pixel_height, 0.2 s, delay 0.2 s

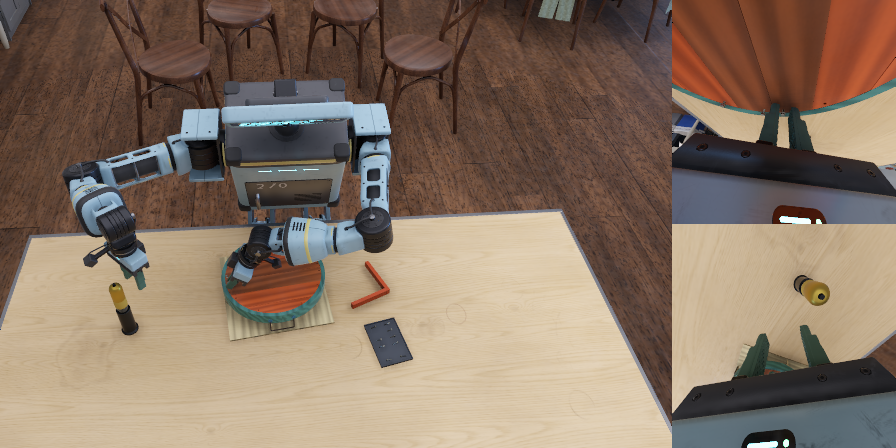R -492 1248 1008, 0 100 1, -77 -1 64, 44. L -272 1404 1131, -48 88 4, -9 0 -100, 14. Base. Camera 1495, 2 71 70, 100 -3 0

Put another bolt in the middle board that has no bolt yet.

L231280095500500500507 B500500500
